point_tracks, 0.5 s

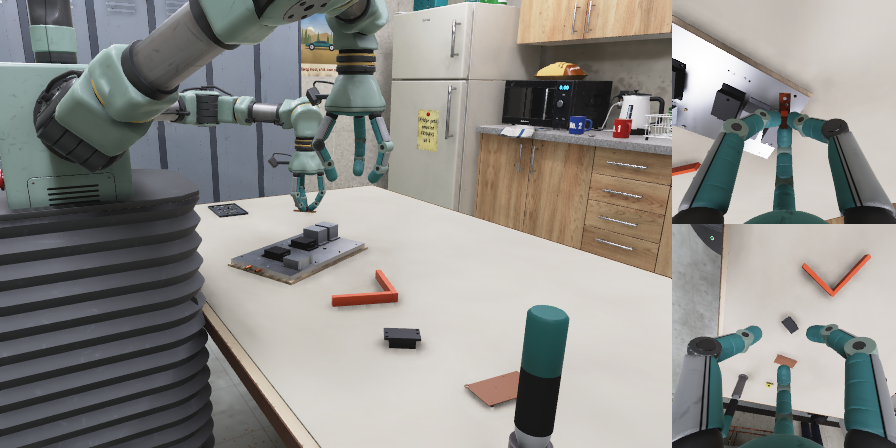R 30 -85 807, 0 96 27, 95 -8 31, 58, tips 0 -37 147, 32 19 147, -32 19 146. L -80 -49 1352, -1 96 26, -39 -25 89, 7, tips 0 12 146, 11 -5 146, -10 -5 146. Base. Camera 421, 1 -96 -27
0: (354.6, 93.0, 0.775)
1: (330.3, 171.6, 0.795)
2: (376.0, 169.0, 0.819)
3: (0.000, -0.037, 0.147)
4: (0.032, 0.019, 0.147)
5: (-0.032, 0.019, 0.146)
10: (305.2, 160.3, 1.320)
11: (303.7, 203.8, 1.364)
12: (307.1, 206.0, 1.340)
13: (0.000, 0.012, 0.146)
14: (0.011, -0.005, 0.146)
15: (-0.010, -0.005, 0.146)
base: (0.000, 0.000, 0.000)

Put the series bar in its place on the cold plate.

0: (354.6, 92.8, 0.775)
1: (330.4, 171.4, 0.795)
2: (376.1, 168.9, 0.819)
3: (0.000, -0.036, 0.147)
4: (0.032, 0.018, 0.147)
5: (-0.033, 0.019, 0.146)
10: (321.1, 160.2, 1.283)
11: (317.6, 205.7, 1.318)
12: (324.6, 206.4, 1.312)
13: (0.001, 0.005, 0.144)
14: (0.004, 0.000, 0.142)
15: (-0.006, -0.002, 0.144)
